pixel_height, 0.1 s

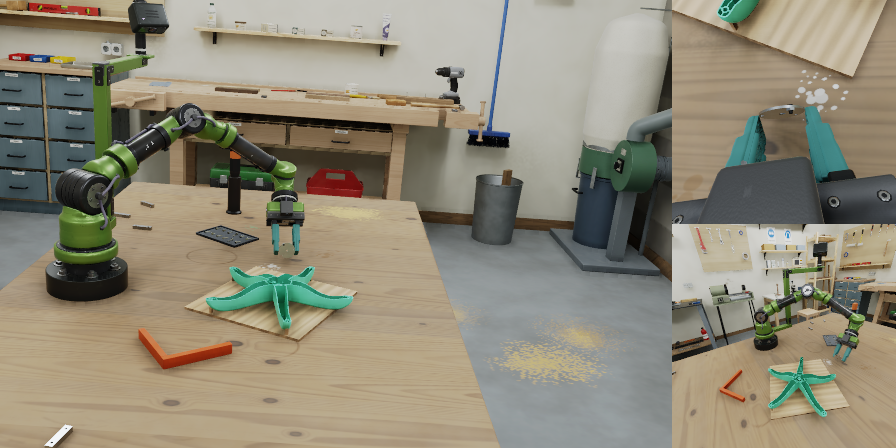R -84 592 1645, 11 73 -68, -99 0 -16, 40. Camera 626, 2 30 95, 100 -7 0

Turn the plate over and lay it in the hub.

R285250027499500500496
